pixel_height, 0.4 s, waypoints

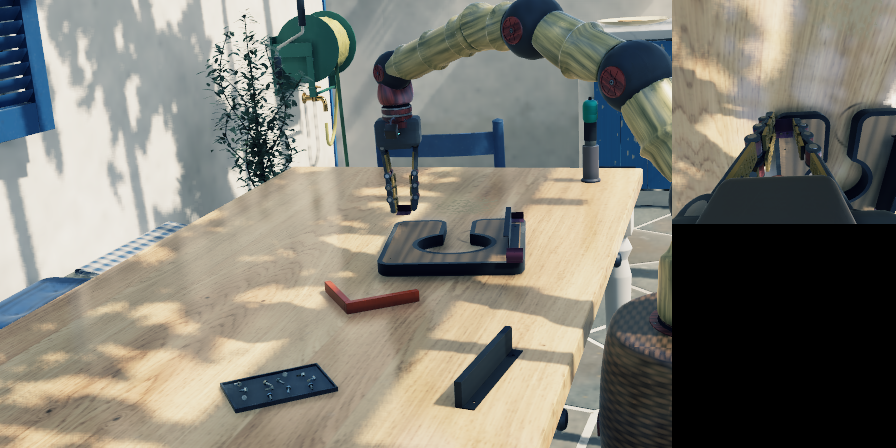R 105 520 2053, 2 100 -1, 98 -2 -18, 28. Base. Camera 591, -2 26 96, 100 8 0

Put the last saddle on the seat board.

R404207057501501501472 B500500500
